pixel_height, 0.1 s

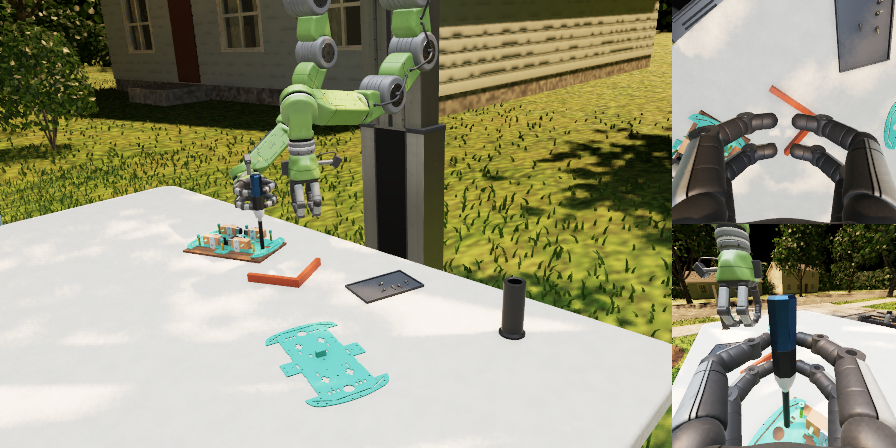R -220 401 1359, 27 0 -96, -96 1 -27, 21, tips 18 -19 145, 18 18 145, -18 19 145, -18 -18 144. L -90 410 1232, 0 100 0, 21 0 -98, 13, tips 18 15 131, 18 -14 131, -18 -14 131, -18 15 130. Base. Camera 550, -2 33 94, 100 5 0

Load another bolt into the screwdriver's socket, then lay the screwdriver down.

R257199147501500500485t500524488i499465481m499465482r499536479 L306215140t500499500i500500499m500501500r500500500 B500500500
